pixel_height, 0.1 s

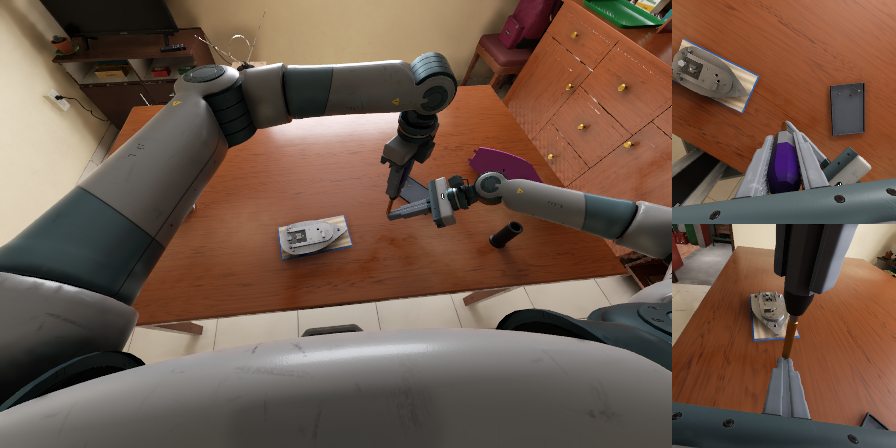R 167 612 385, -82 57 6, 8 1 100, 0. L 151 481 388, 0 100 0, 68 0 73, 29. Base. Camera 688, 0 86 50, 100 0 0

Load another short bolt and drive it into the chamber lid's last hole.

R391214077500500500500 L395186207499514500490 B500500500
